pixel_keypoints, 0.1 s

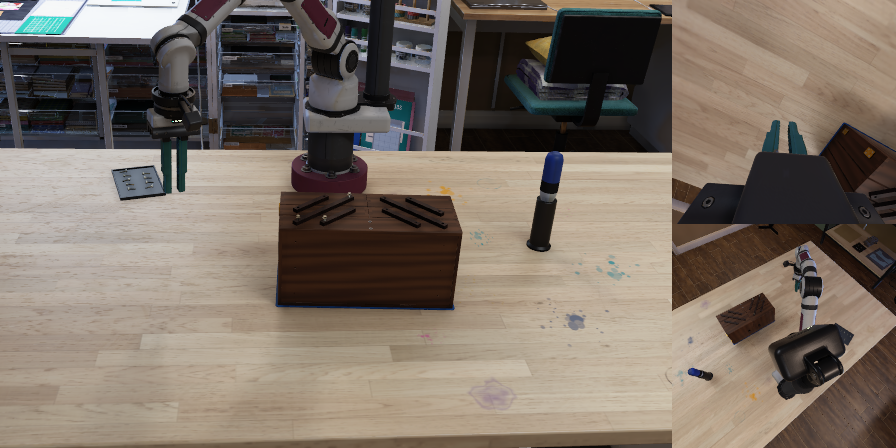R -279 -68 1422, -9 86 50, 90 -14 41, 11. Camera 808, 4 -88 -48

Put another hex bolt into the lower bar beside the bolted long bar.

R317344525310440524325435526
